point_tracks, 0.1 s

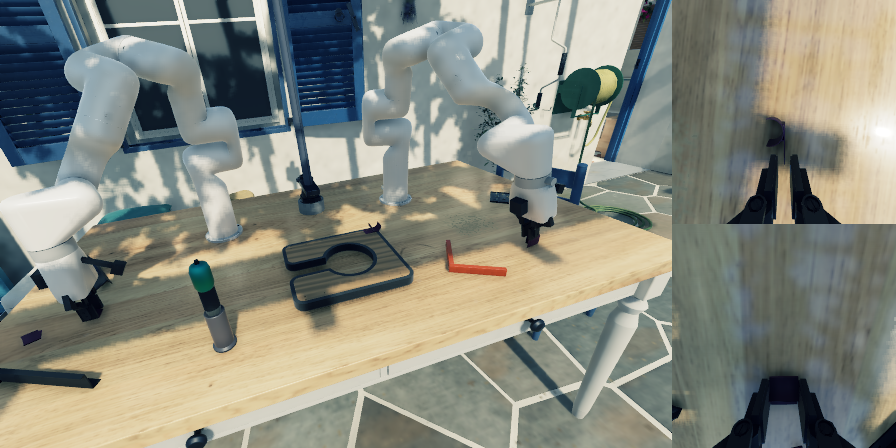R -583 194 710, 8 88 46, 34 41 -84, 28. L 524 14 811, 31 79 53, 41 39 -82, 12. Camera 487, -8 -89 -46
0: (62.8, 263.6, 0.655)
1: (91.7, 298.9, 0.731)
2: (84.5, 312.0, 0.690)
10: (530.6, 190.5, 0.747)
11: (534.9, 230.6, 0.798)
12: (523.8, 225.8, 0.824)

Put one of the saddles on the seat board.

0: (62.7, 252.6, 0.642)
1: (90.5, 293.2, 0.706)
2: (86.6, 298.7, 0.689)
10: (530.6, 190.6, 0.748)
11: (534.9, 230.7, 0.798)
12: (523.8, 225.9, 0.824)
